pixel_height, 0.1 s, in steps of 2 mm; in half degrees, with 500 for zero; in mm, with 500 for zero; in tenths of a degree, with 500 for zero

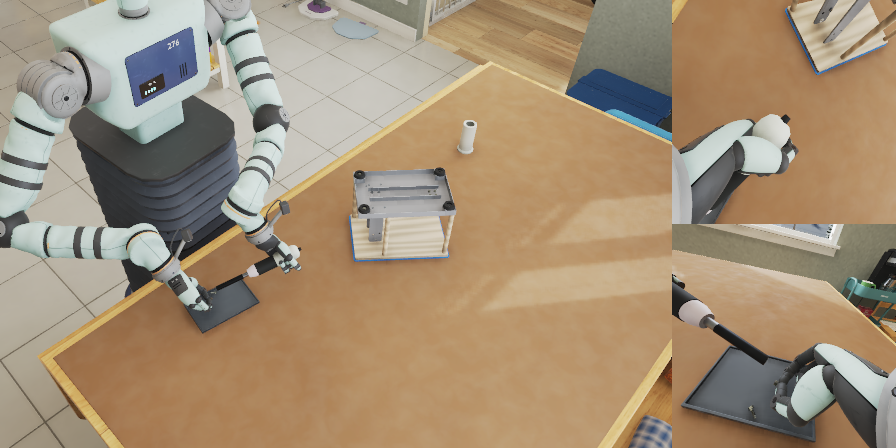R -281 1112 824, 42 86 30, 39 13 -91, 0, tips 15 34 89, 16 45 91, 6 38 53. L -85 1056 853, 53 44 -73, -5 -84 -54, 0, tips 30 -55 85, 16 -30 60, 4 -29 59. Base. Camera 1892, 1 72 69, 100 -1 0

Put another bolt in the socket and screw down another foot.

R208299392508499497500t500505498i501495497m500500500 L293275418500500501500t498491494i502492481m500489487 B500500500
